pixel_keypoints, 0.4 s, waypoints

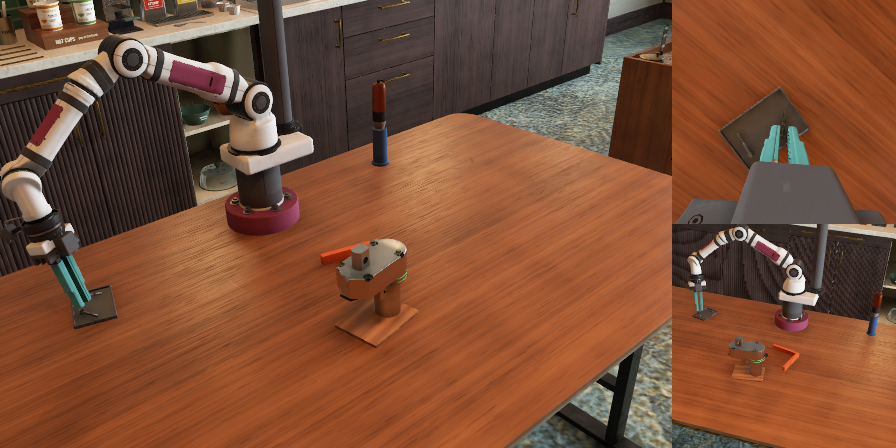R -475 139 1233, 26 87 41, -30 48 -82, 9. Camera 737, -5 -87 -49

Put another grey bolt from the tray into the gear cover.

R223543509256616511244632507
